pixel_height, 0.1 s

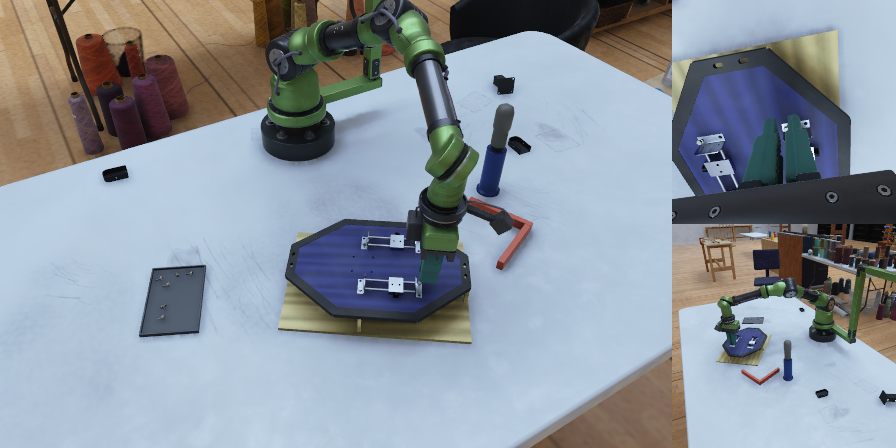R 143 684 622, -4 100 0, -9 0 -100, 10. Camera 768, -1 68 73, 100 1 0

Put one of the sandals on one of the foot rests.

R412259100500499498500
